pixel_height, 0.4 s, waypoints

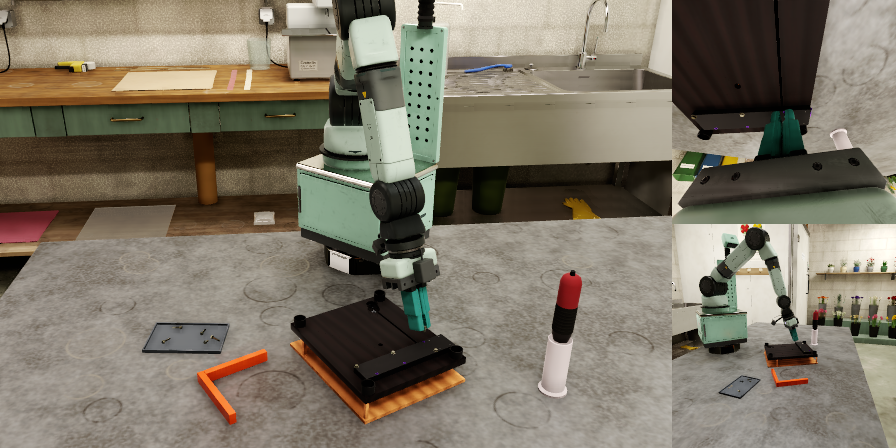R 147 617 974, 19 95 -26, 77 2 64, 6. Camera 712, 0 40 92, 100 0 0

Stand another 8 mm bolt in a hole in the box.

R418329077500499500494
